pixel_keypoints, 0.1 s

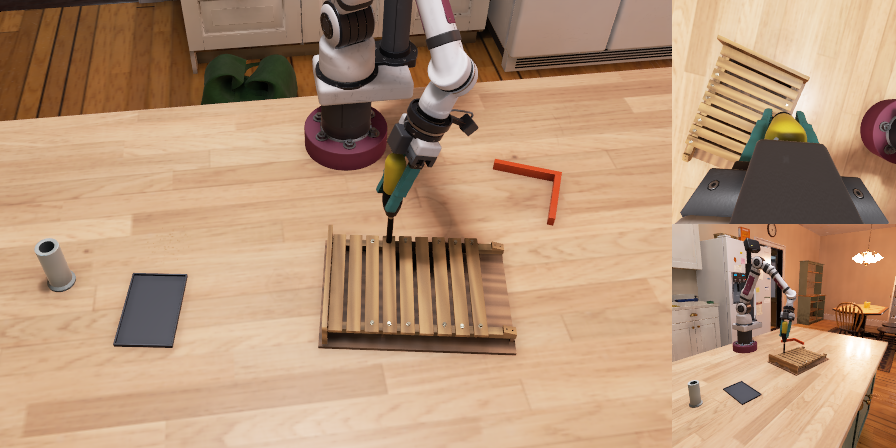R 85 -47 1185, -34 70 63, -28 -71 64, 34. Camera 995, 0 -68 -74

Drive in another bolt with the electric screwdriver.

R579375503554472505545445500
